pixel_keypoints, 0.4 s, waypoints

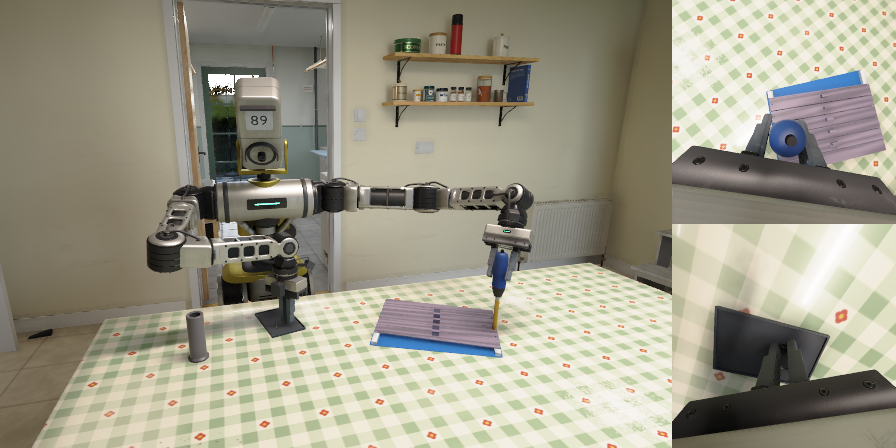R -135 258 1133, 1 97 25, 84 13 -53, 11. L 411 126 1027, -30 94 -18, -80 -15 58, 34. Base. Camera 554, 0 -97 -25

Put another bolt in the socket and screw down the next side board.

R447577492445636493453640493 L672510500656575492665577511 B501500500
